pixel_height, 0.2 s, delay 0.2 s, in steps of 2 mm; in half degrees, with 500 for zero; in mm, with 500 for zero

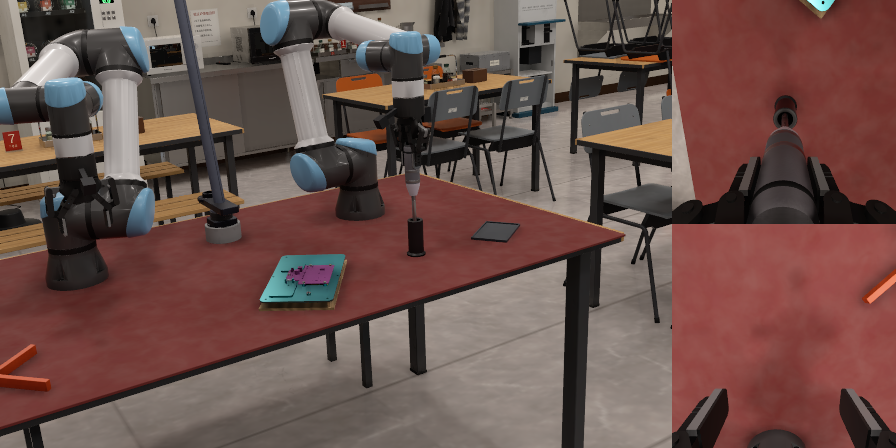R -547 441 1508, -1 100 0, -86 -1 -51, 81. L 157 414 1829, 1 100 -2, -51 2 86, 36. Camera 1427, -2 30 95, 100 6 0

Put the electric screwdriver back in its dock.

R085224493 L411175483499500500464
